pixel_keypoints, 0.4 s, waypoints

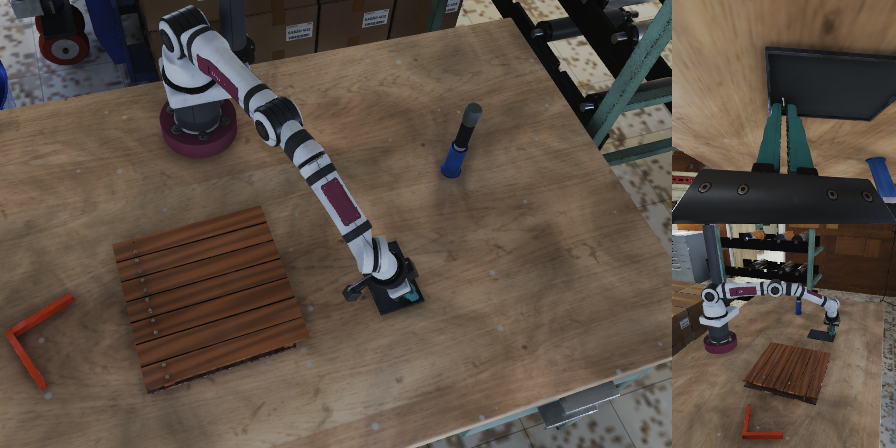R 151 137 1333, 37 35 86, -32 -82 47, 6. Camera 1210, 8 -52 -85

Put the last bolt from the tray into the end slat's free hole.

R555562493572585500566574497
